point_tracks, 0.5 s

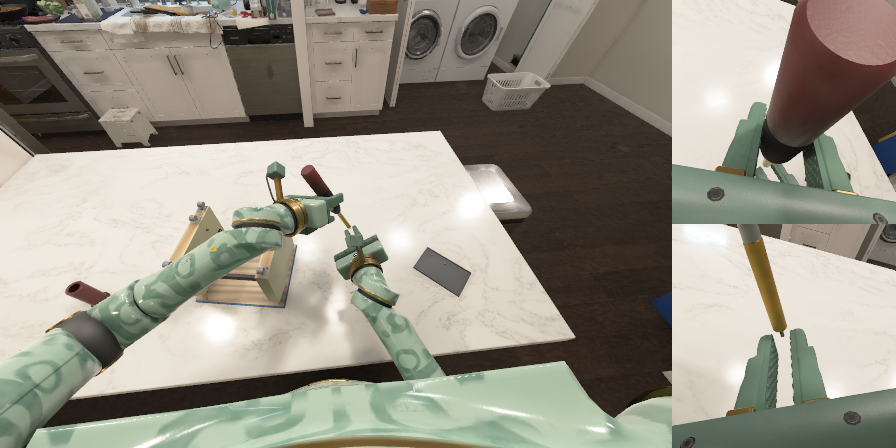R 42 23 623, -15 -56 82, 87 -47 -16, 12. L -10 -59 541, 54 -33 77, 83 11 -54, 29. Base. Camera 680, 0 -61 -79
0: (362.3, 264.0, 0.525)
1: (345.7, 234.7, 0.626)
2: (356.5, 229.0, 0.621)
10: (294.5, 213.0, 0.448)
11: (339.7, 197.5, 0.527)
12: (321.7, 196.4, 0.554)
base: (0.000, 0.000, 0.000)

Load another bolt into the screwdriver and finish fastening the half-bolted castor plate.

0: (377.2, 270.6, 0.518)
1: (356.7, 245.5, 0.626)
2: (369.2, 235.5, 0.617)
10: (271.7, 203.7, 0.411)
11: (319.3, 195.5, 0.501)
12: (311.8, 193.8, 0.512)
